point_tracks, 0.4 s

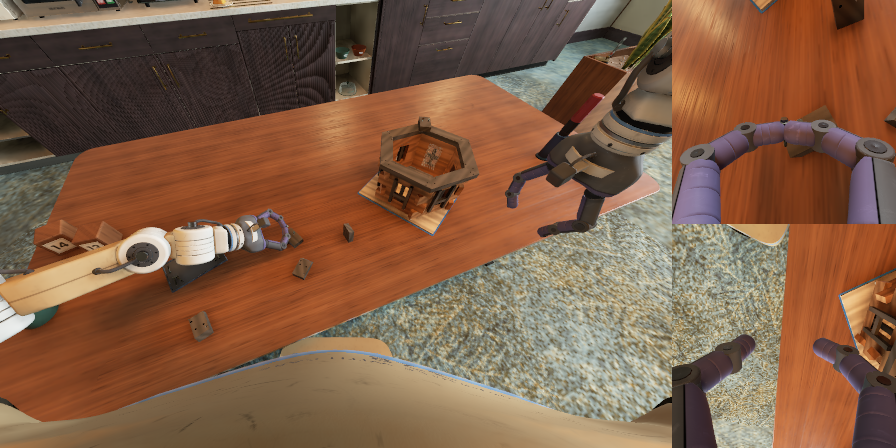R 339 -15 391, 0 57 82, -39 -76 52, 49, tips 0 -33 146, 0 32 146. L -136 8 623, 58 -13 80, 40 90 -15, 0, tips 0 7 129, 0 -6 130. Base. Head 0 55. Camera 574, 0 -57 -82
0: (594.7, 159.0, 0.293)
1: (546.4, 229.4, 0.374)
2: (513.2, 200.5, 0.409)
3: (0.000, -0.033, 0.146)
4: (0.000, 0.032, 0.146)
10: (247.1, 233.3, 0.526)
11: (287.2, 229.3, 0.621)
12: (284.6, 222.8, 0.624)
13: (0.000, 0.007, 0.129)
14: (0.000, -0.006, 0.130)
base: (0.000, 0.000, 0.000)
head: (0.000, 0.961)

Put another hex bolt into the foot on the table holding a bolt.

0: (594.7, 159.1, 0.293)
1: (546.5, 229.5, 0.373)
2: (513.1, 200.4, 0.409)
4: (0.000, 0.033, 0.146)
10: (250.6, 237.7, 0.537)
11: (291.4, 229.1, 0.624)
12: (287.1, 224.6, 0.632)
13: (0.000, 0.005, 0.128)
14: (0.000, -0.002, 0.128)
head: (0.001, 0.961)
